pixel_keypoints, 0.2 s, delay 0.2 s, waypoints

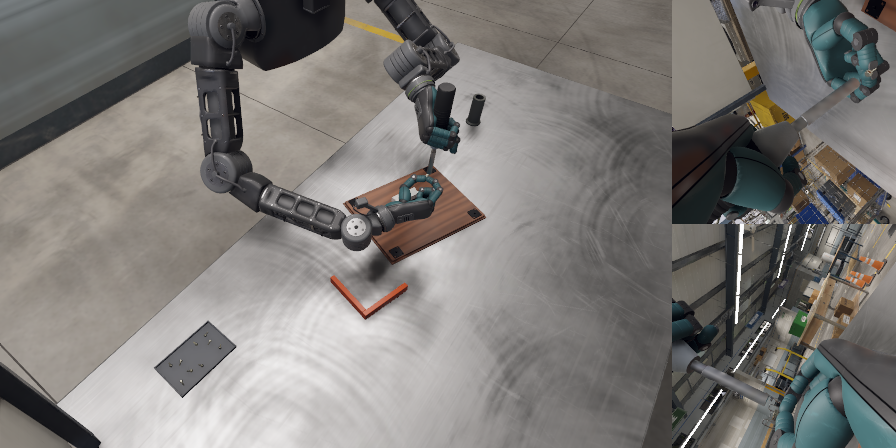R 221 -114 1118, 42 -83 38, 90 32 -29, 0, tips 18 39 106, 19 51 107, 7 45 62, -10 43 55. L 273 -170 988, 88 46 -9, 47 -83 31, 0, tips 36 -62 104, 20 -35 73, 5 -36 72, -9 -31 69. Base. Camera 962, 0 -65 -76

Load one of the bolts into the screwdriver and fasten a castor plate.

Rt501505498i501495497m500500500r500499501 L580335514624383495617392498t498489493i501493479m500492478r500489478 B500500500
